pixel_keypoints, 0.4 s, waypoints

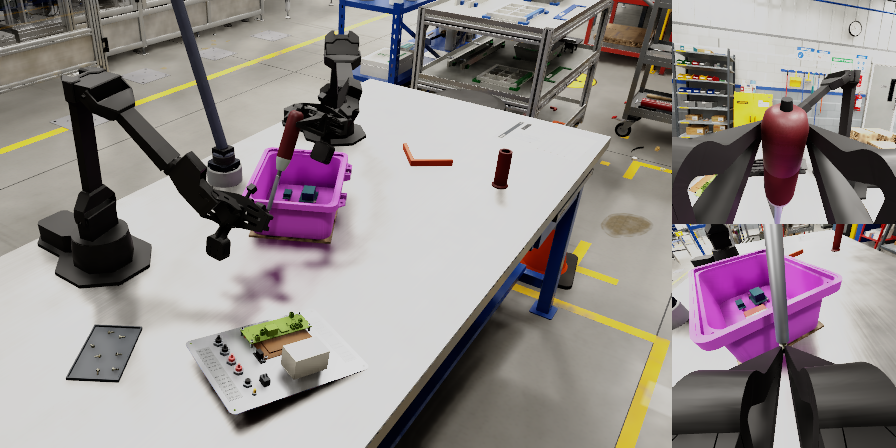R -163 -21 1448, 45 10 89, 81 37 -45, 2. L -94 -223 1412, -62 23 -75, -77 -36 53, 35. Camera 852, 3 -86 -52

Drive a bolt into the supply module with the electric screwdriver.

R398471496425479496431483498 L492339499451342497465350501
